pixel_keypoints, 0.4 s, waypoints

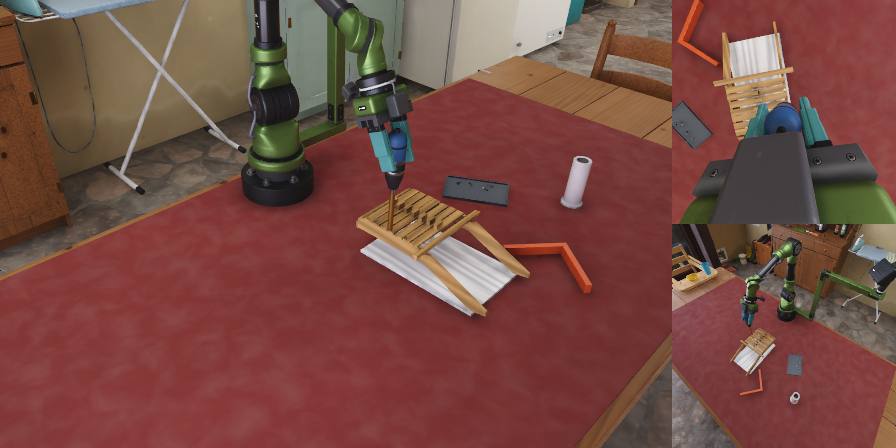R 108 -113 1079, 28 92 27, -69 39 -60, 40. Camera 771, 1 -82 -58

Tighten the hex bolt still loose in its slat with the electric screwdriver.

R542307503568399499551413505
